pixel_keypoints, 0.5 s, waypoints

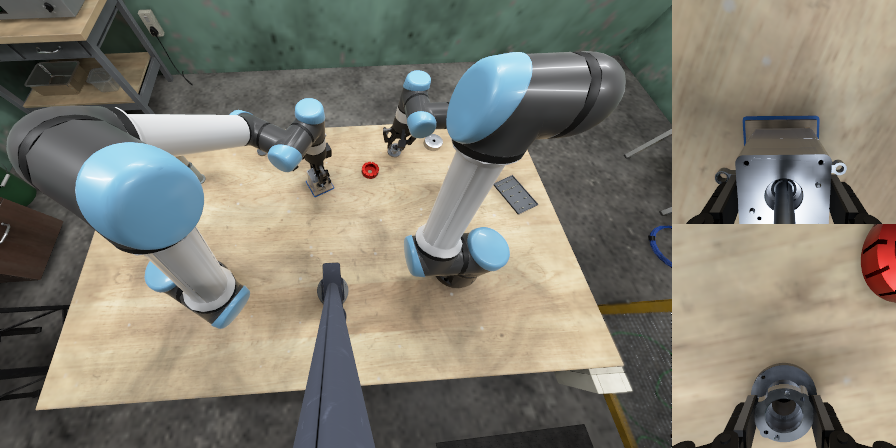R 246 -321 998, 0 39 92, -99 -12 5, 41. L -69 -188 895, 0 37 93, -46 -82 33, 62. Camera 839, 0 -38 -92

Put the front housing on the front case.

R566346491564381493552378492 L478390498475407502486438494
